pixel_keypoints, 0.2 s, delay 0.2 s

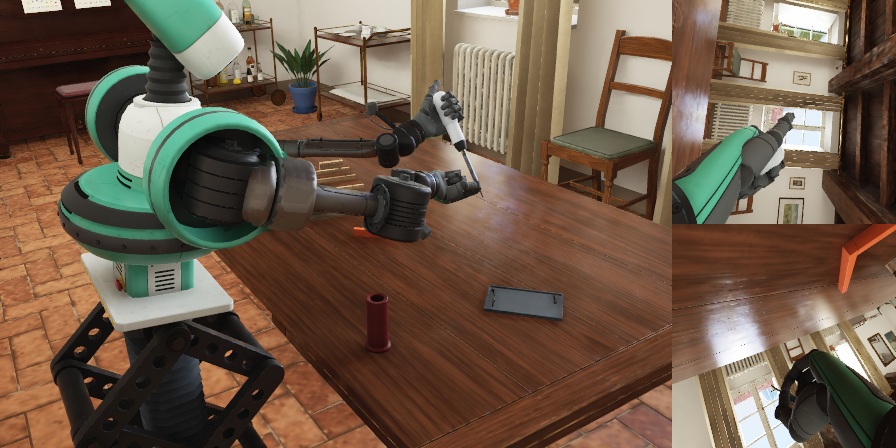R 329 -84 1477, 98 -19 5, -1 17 98, 0, tips 18 41 106, 19 53 107, 7 45 63, -11 43 56, -22 42 51. L 282 -306 1478, 71 -60 -38, -37 14 -92, 0, tips 69 -94 79, 21 -35 76, 5 -28 65, -11 -27 61, -26 -32 68. Base. Camera 706, -4 -91 -41

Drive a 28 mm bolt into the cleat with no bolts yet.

R595452481645440502641444501t501514492i504484486m500500500r500500500l500500500 L585351509618298493622297492t496499502i500500495m500498494r500499495l500498497 B500500500
